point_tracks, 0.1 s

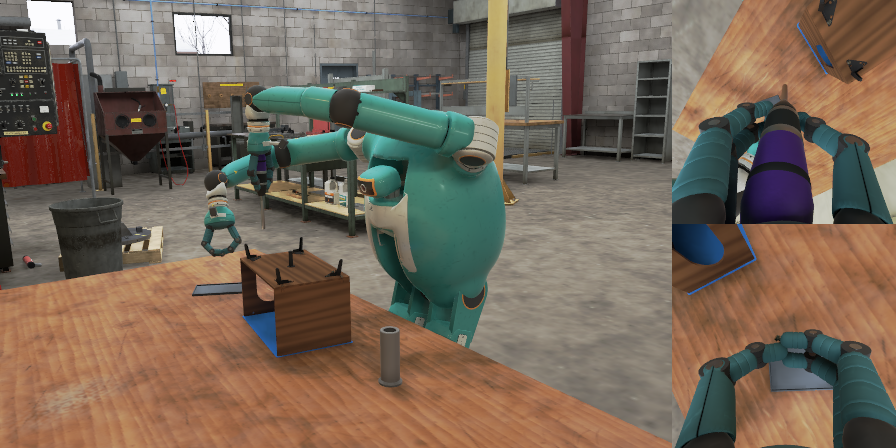R -331 94 1779, 14 95 -29, -99 14 -2, 0, tips 0 -5 128, 12 5 129, -12 5 129. L -210 -109 1689, 0 97 23, -32 22 -92, 21, tips 0 19 144, 12 -20 146, -12 -17 146. Base. Camera 1319, -3 -98 -20
0: (218.3, 216.3, 1.814)
1: (225.1, 254.5, 1.779)
2: (218.3, 255.5, 1.778)
3: (0.000, -0.005, 0.128)
4: (0.012, 0.005, 0.129)
5: (-0.012, 0.005, 0.129)
10: (258.0, 140.5, 1.661)
11: (256.0, 185.0, 1.670)
12: (262.3, 182.7, 1.707)
13: (0.000, 0.019, 0.144)
14: (0.012, -0.020, 0.146)
15: (-0.012, -0.017, 0.146)
base: (0.000, 0.000, 0.000)

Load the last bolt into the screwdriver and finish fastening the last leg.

0: (228.8, 217.6, 1.827)
1: (238.3, 249.0, 1.759)
2: (232.0, 251.4, 1.761)
3: (0.000, -0.004, 0.127)
4: (0.012, 0.004, 0.129)
5: (-0.012, 0.004, 0.128)
10: (258.1, 140.1, 1.661)
11: (257.3, 184.2, 1.677)
12: (261.2, 182.8, 1.700)
13: (0.000, -0.010, 0.129)
14: (0.012, 0.005, 0.136)
15: (-0.012, 0.005, 0.135)
